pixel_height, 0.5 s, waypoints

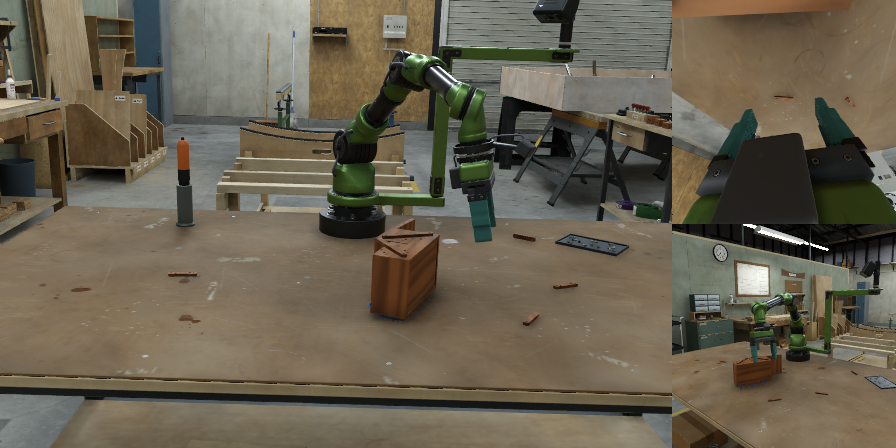R 271 313 1156, 21 98 -5, 28 -1 96, 84. Camera 473, 1 26 97, 100 -3 0

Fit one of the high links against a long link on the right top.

R533297044493538487500
